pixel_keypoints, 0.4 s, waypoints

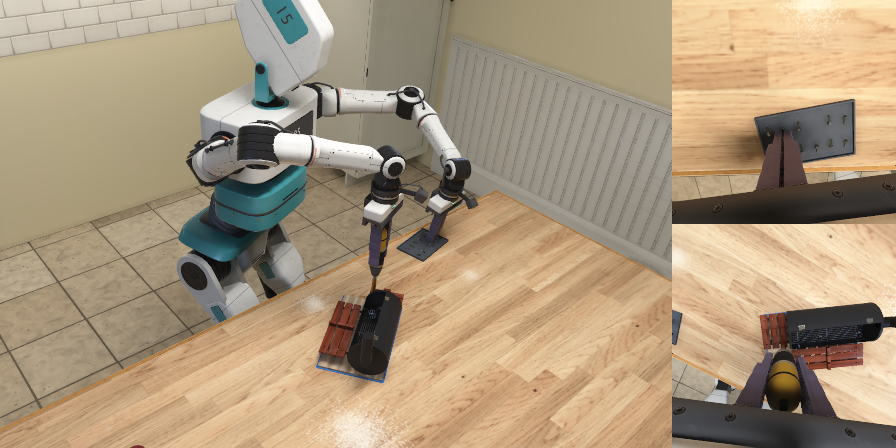R 103 78 1528, -6 83 55, -48 46 -75, 36. L 298 40 1923, -18 75 63, -66 38 -64, 2. Base. Camera 1094, 6 -83 -55

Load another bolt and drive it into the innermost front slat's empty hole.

R545485502544539499537553504 L606474501594520502596518499 B500500500
